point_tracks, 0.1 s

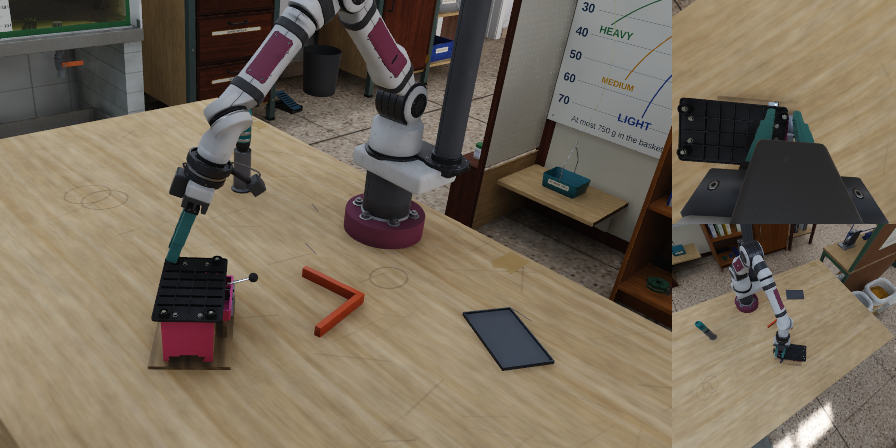R -260 40 1070, -42 80 42, -10 -50 86, 26. Camera 699, 9 -87 -49
0: (198.9, 185.9, 1.020)
1: (172.1, 255.3, 1.050)
2: (175.2, 240.2, 1.090)

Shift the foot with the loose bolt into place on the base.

0: (198.9, 187.5, 1.021)
1: (172.2, 256.8, 1.052)
2: (175.3, 241.7, 1.091)
